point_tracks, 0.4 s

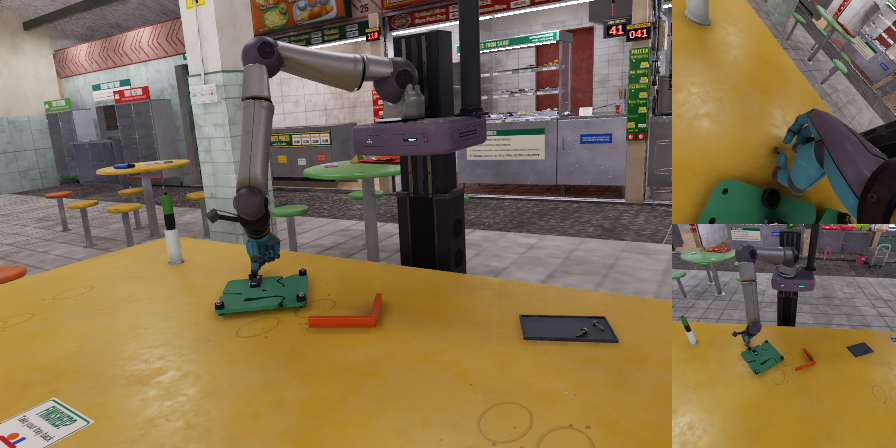R -203 127 1374, 0 97 23, 8 -22 97, 7, tips 18 31 106, 18 63 108, 6 44 74, -10 40 66, -21 39 60. Base. Camera 421, -8 -97 -22
0: (256.0, 227.0, 1.347)
1: (256.2, 273.4, 1.361)
2: (258.6, 270.1, 1.388)
3: (0.018, 0.031, 0.106)
4: (0.018, 0.063, 0.108)
5: (0.006, 0.044, 0.074)
6: (-0.010, 0.040, 0.066)
7: (-0.021, 0.039, 0.060)
base: (0.000, 0.000, 0.000)

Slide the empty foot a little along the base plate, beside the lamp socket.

0: (255.1, 220.0, 1.343)
1: (255.4, 266.6, 1.357)
2: (257.8, 263.4, 1.384)
4: (0.018, 0.064, 0.108)
5: (0.006, 0.044, 0.075)
6: (-0.010, 0.040, 0.065)
